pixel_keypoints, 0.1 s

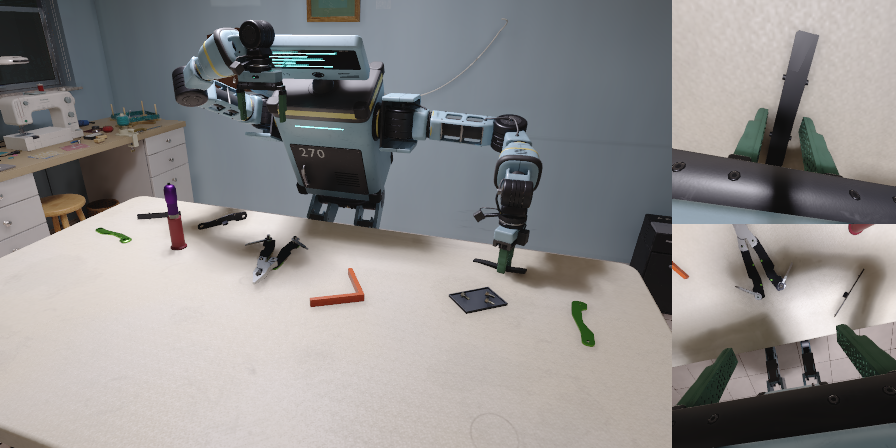R -203 -298 1217, 0 92 40, -94 -13 31, 110. L 459 113 1197, 0 92 40, 62 -31 71, 36. Base. Camera 601, 0 -91 -40

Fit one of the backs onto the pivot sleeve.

L673500500670555503661567498 B500500500
